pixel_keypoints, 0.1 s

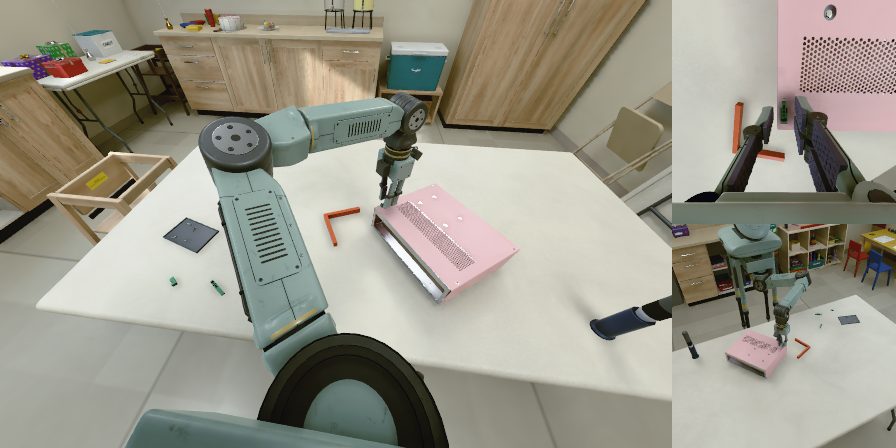R 153 -79 673, 0 66 75, 48 66 -58, 25. Base. Camera 582, 0 -66 -75

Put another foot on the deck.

R557406494544450498555466490 B500500500
